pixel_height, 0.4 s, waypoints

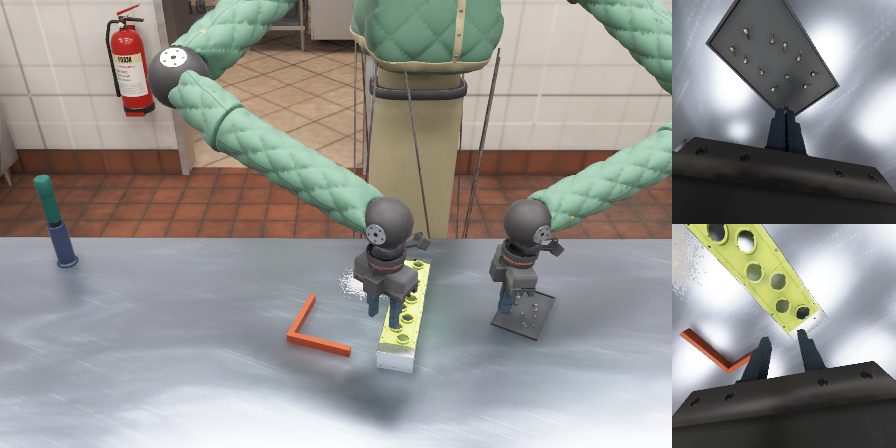R 86 776 842, 1 100 0, 75 -1 -66, 37. L 342 837 933, -5 100 1, 9 1 -100, 2. Base. Camera 877, 0 56 83, 100 0 0

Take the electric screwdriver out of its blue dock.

R342285146500511500500 L500299058507432513499 B500500500
